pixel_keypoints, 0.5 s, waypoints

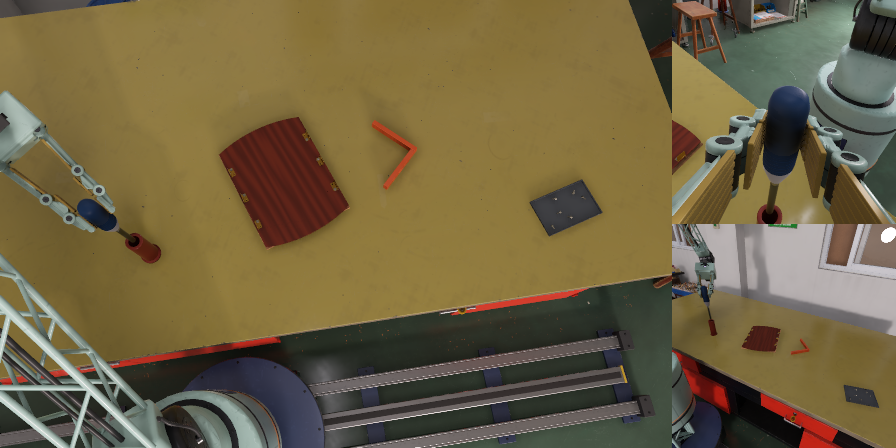R -449 -22 986, 67 69 27, -65 73 -22, 35. Base. Camera 1235, -1 -30 -95

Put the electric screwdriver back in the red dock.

R231439589287489583271514587 B500500500
